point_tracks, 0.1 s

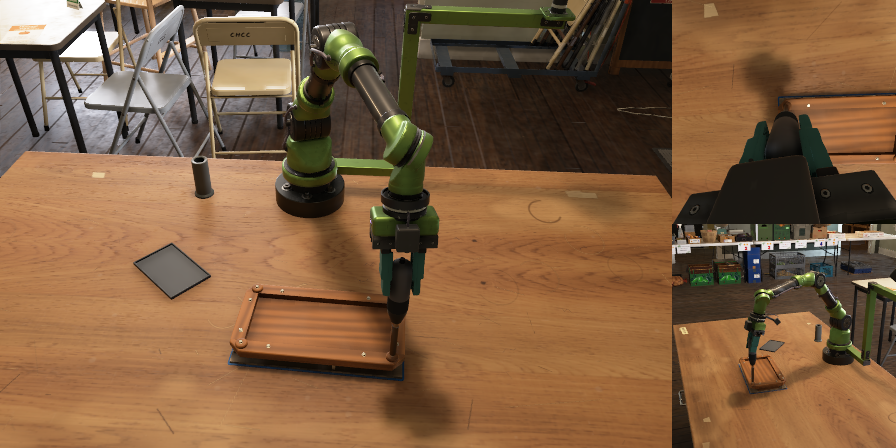R 99 93 884, 0 91 41, -100 2 -4, 35. Camera 830, 1 -79 -61
0: (403.3, 211.9, 0.834)
1: (417.1, 283.3, 0.885)
2: (381.7, 284.0, 0.883)

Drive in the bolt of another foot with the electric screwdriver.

0: (402.3, 212.6, 0.833)
1: (412.9, 283.9, 0.884)
2: (383.9, 284.5, 0.882)
